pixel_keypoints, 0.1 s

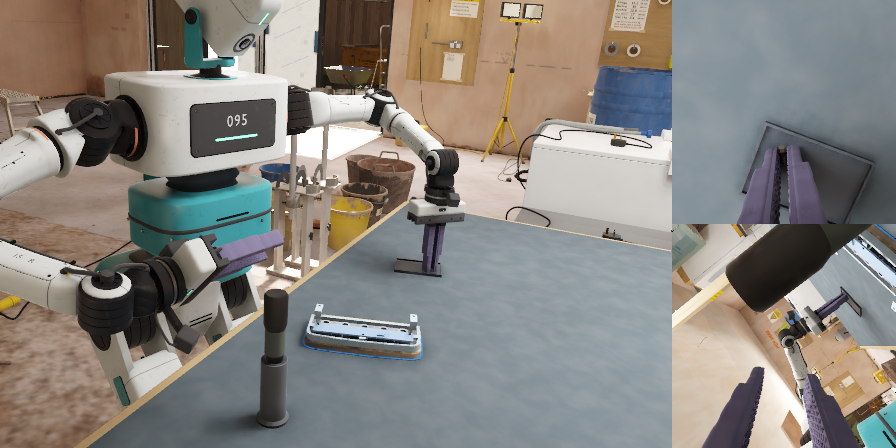R -107 35 891, 65 -23 73, -57 48 66, 39. L 229 102 1436, -6 94 33, -93 6 -36, 8. Base. Camera 566, 6 -94 -33

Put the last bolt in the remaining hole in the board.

R365567500 L597491505587560506594558504 B500500500
